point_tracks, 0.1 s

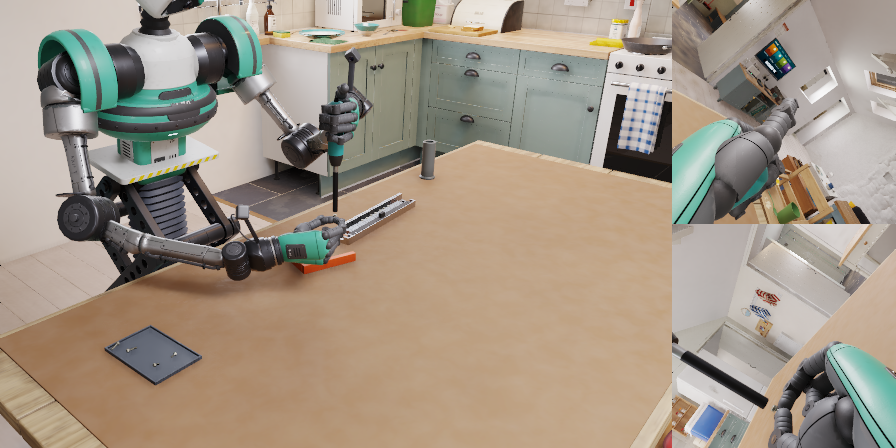R 3 -10 1290, 60 -47 65, 79 21 -57, 0, tips 18 40 107, 19 52 108, 7 45 63, -10 43 56, -22 42 51. L -47 -204 1161, -78 21 -59, -62 -30 72, 0, tips 65 -96 79, 22 -46 81, 5 -44 82, -12 -37 78, -29 -51 78. Base. Camera 658, 1 -91 -41
0: (299.3, 247.1, 1.212)
1: (332.7, 217.0, 1.296)
2: (340.5, 219.1, 1.284)
3: (0.018, 0.040, 0.107)
4: (0.019, 0.052, 0.108)
5: (0.007, 0.045, 0.063)
6: (-0.010, 0.043, 0.056)
7: (-0.022, 0.042, 0.051)
10: (359.1, 105.9, 1.232)
11: (306.3, 111.2, 1.169)
12: (312.8, 113.1, 1.154)
13: (0.065, -0.096, 0.079)
14: (0.022, -0.046, 0.081)
15: (0.005, -0.044, 0.082)
16: (-0.012, -0.037, 0.078)
17: (-0.029, -0.051, 0.078)
base: (0.000, 0.000, 0.000)

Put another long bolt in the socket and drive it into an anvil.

0: (299.2, 247.0, 1.212)
1: (332.6, 216.9, 1.296)
2: (340.4, 218.9, 1.284)
3: (0.019, 0.054, 0.099)
4: (0.023, 0.034, 0.091)
6: (-0.010, 0.044, 0.056)
7: (-0.021, 0.042, 0.051)
10: (359.0, 105.2, 1.232)
11: (306.2, 110.9, 1.169)
12: (312.6, 112.8, 1.154)
13: (0.064, -0.096, 0.080)
14: (0.022, -0.047, 0.079)
15: (0.005, -0.044, 0.078)
16: (-0.012, -0.038, 0.075)
17: (-0.029, -0.050, 0.077)
